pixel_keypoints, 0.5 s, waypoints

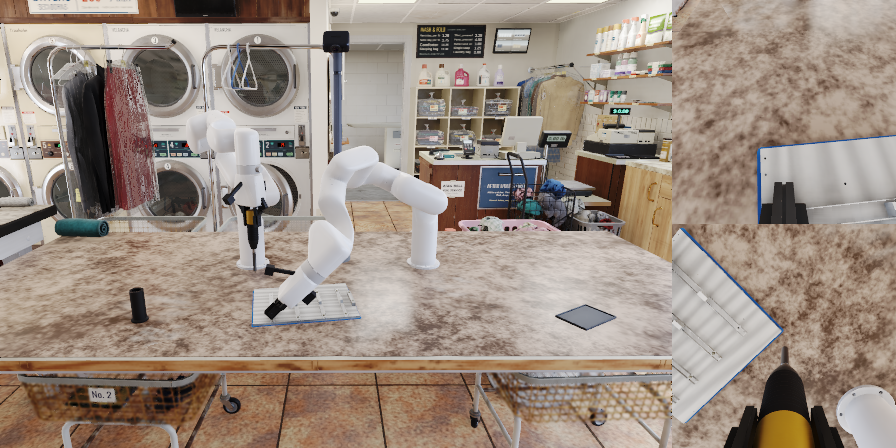R -271 -17 1470, 2 96 27, -82 -14 55, 35. L -179 246 1299, -71 69 14, -6 -26 96, 0. Camera 627, 0 -96 -27

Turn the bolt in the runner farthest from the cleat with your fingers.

R413435500418490506414490493 L466585500
